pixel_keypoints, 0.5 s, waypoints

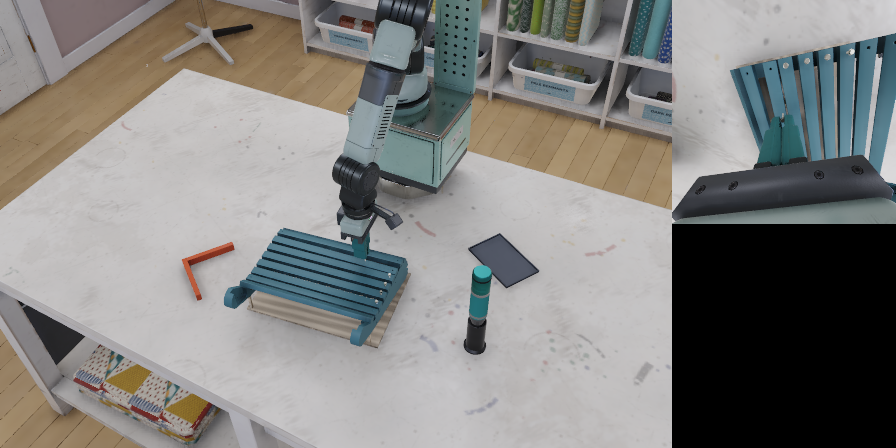R 57 59 1571, 7 72 69, -40 66 -64, 5. Camera 1272, -7 -72 -69

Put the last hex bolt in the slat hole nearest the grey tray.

R550489491553544490549552493
